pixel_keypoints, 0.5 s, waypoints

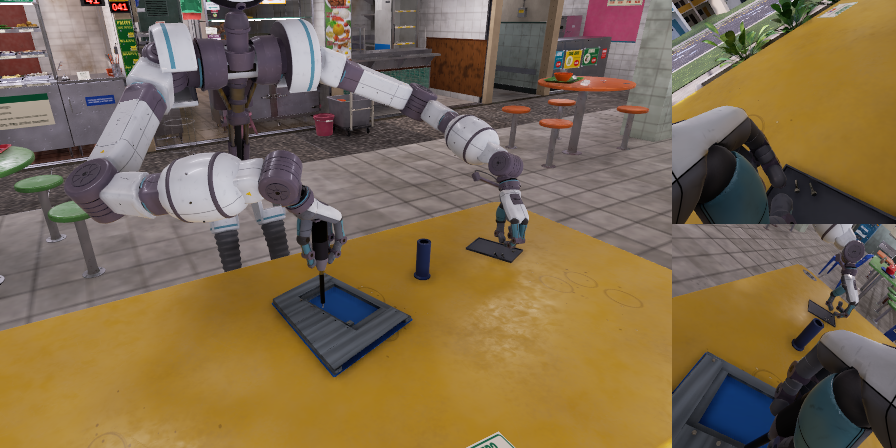R -36 77 1093, 0 93 38, 76 -25 60, 23, tips 19 31 152, 33 71 153, 9 77 154. L 523 64 1427, -9 92 37, -24 -38 89, 1, tips 24 -43 133, 27 -73 135, 9 -55 93. Base. Camera 1458, -3 -91 -42

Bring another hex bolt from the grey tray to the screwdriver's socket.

R483481502479555505488549497t502530491i498486494m499483492 L676475500666528497668530503t500500500i500501500m500500500 B500500500
